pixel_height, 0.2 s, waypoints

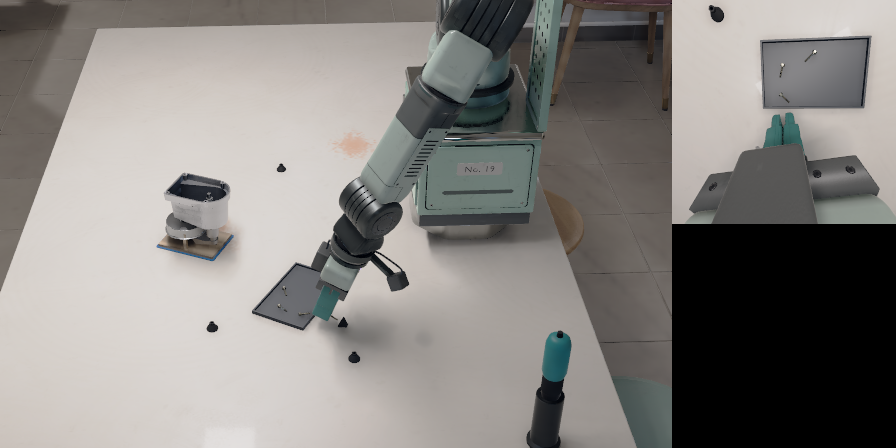R -26 1060 1278, -32 94 10, 31 1 95, 6. Camera 1091, 0 57 82, 100 1 0

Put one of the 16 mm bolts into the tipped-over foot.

R326309029500500500494
